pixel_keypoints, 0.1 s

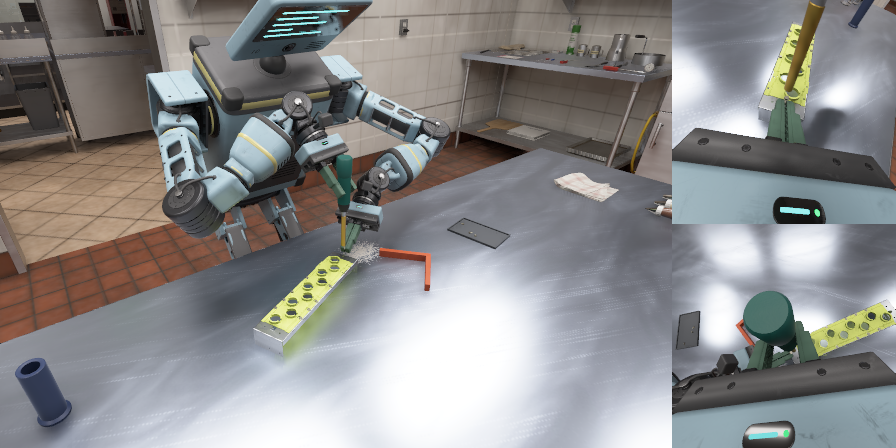R 20 -77 888, 53 84 -8, -68 37 -64, 29. L 26 55 991, -36 80 -48, -92 -20 35, 2. Base. Camera 601, 0 -87 -49

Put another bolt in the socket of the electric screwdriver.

R480380500511443490505448510 L524480496505536494510538497
